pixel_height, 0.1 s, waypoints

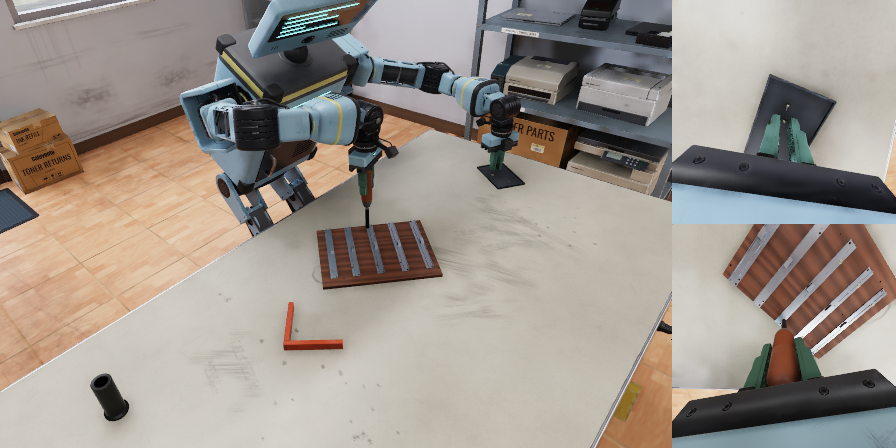R 47 701 1135, 0 100 -1, -47 0 -88, 31. L 495 823 1429, 0 100 0, 93 0 37, 13. Base. Camera 851, -3 59 81, 100 5 0

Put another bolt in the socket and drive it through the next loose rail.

R365187148502500500469 L495165028500501500500 B500500500
